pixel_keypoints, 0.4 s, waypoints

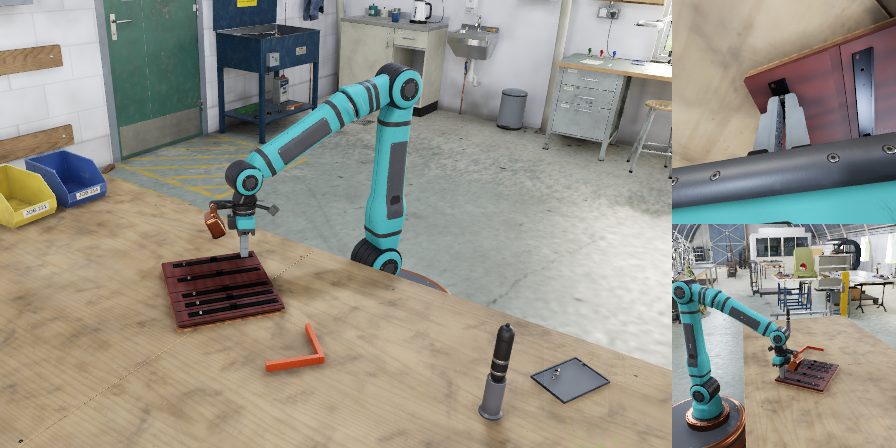R -265 79 1722, -6 92 39, 27 39 -88, 6. Base. Camera 858, 5 -90 -43

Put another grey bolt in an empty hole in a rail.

R410482503412537504405542502 B500500500
